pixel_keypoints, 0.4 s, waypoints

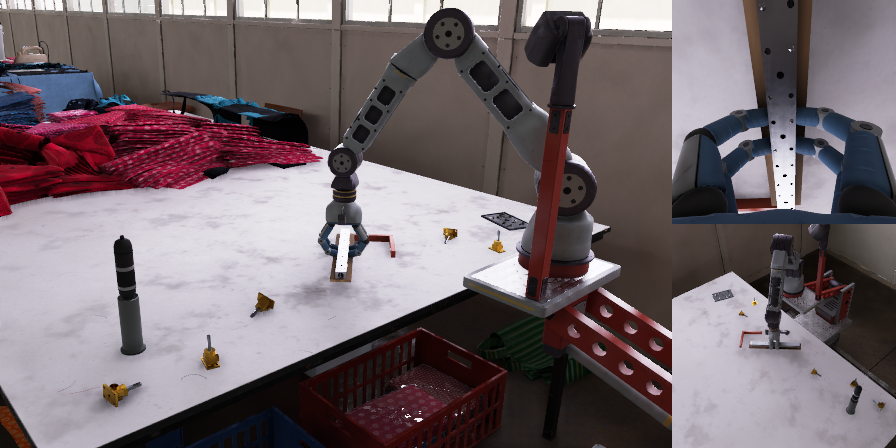R 18 80 1581, -2 94 33, -100 -4 5, 20, tips 18 -19 130, 18 17 130, -18 17 130, -18 -19 130. Base. Camera 635, 2 -94 -33

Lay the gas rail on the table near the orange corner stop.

R532451578534514574527511580t500508496i500486493m500486493r500516492 B500500500
